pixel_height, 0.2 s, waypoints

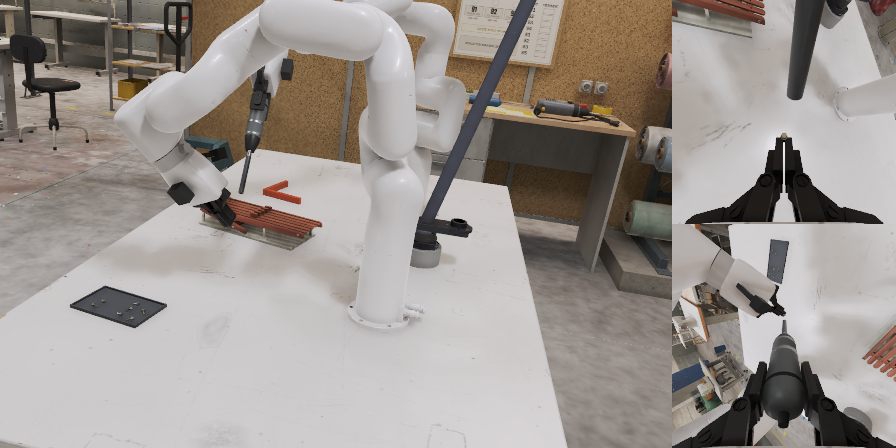R -145 239 1357, -7 76 -65, 8 65 76, 35. L -185 432 1171, 61 76 24, 75 -44 -50, 2. Camera 593, 4 35 94, 99 -10 0

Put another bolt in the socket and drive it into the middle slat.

R259104355499500500485 L225207170502511496498
